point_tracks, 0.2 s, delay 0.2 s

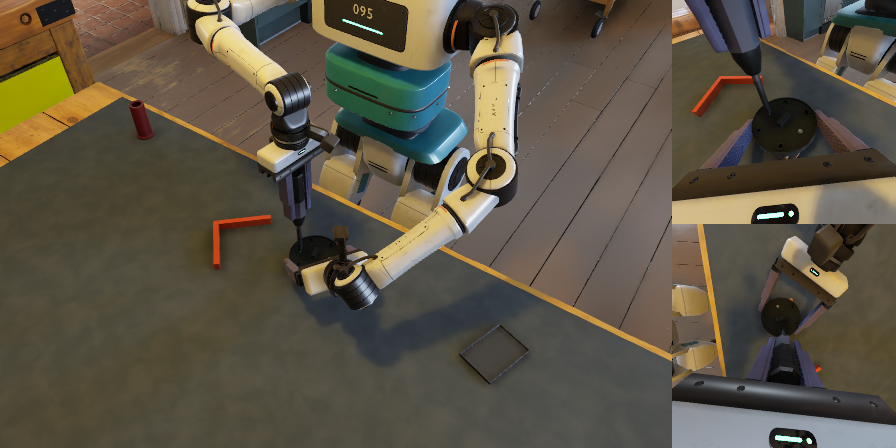R -77 -33 1093, 1 70 71, -68 53 -51, 32. L -46 70 1185, -31 -15 94, 92 -28 26, 109. Base. Camera 930, 0 -69 -72
0: (292.3, 159.0, 1.008)
1: (305.4, 199.7, 1.106)
2: (286.8, 213.0, 1.080)
10: (330.8, 268.1, 1.072)
11: (341.4, 246.9, 1.202)
12: (285.4, 264.4, 1.168)
base: (0.000, 0.000, 0.000)

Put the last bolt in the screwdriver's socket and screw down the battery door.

0: (292.7, 160.9, 1.012)
1: (300.0, 205.1, 1.103)
2: (292.8, 210.3, 1.092)
10: (330.9, 267.9, 1.072)
11: (339.3, 247.5, 1.201)
12: (287.7, 263.5, 1.169)
